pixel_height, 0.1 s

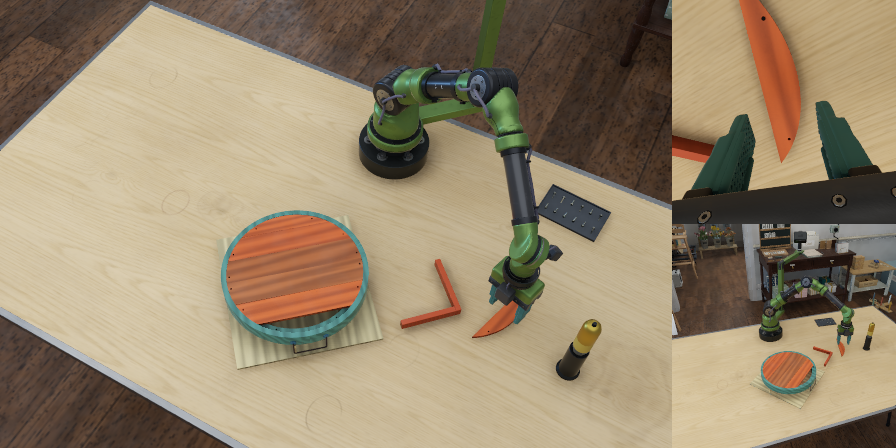R 345 1408 755, 0 100 -1, 69 -1 -72, 53. Camera 1468, 0 83 56, 100 1 0

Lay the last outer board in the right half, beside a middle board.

R508308034
